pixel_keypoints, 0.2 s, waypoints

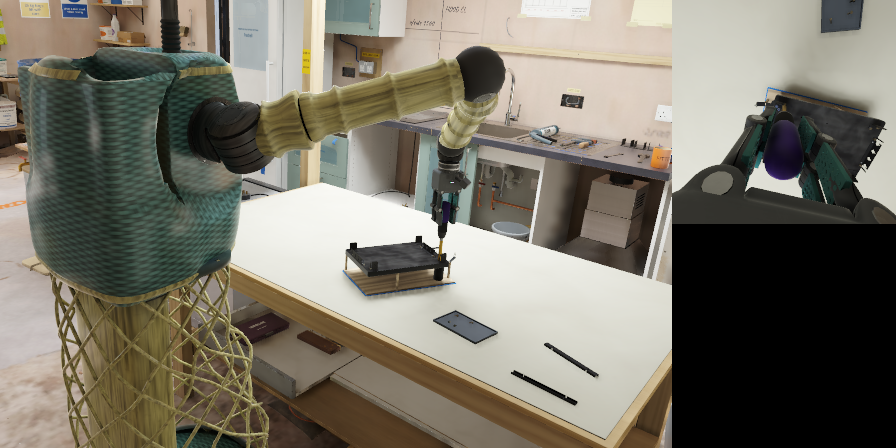R 328 -23 1812, -3 93 36, -95 8 -30, 32. Base. Camera 800, 4 -94 -34

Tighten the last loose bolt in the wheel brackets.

R610429499608485497603486502 B500500500
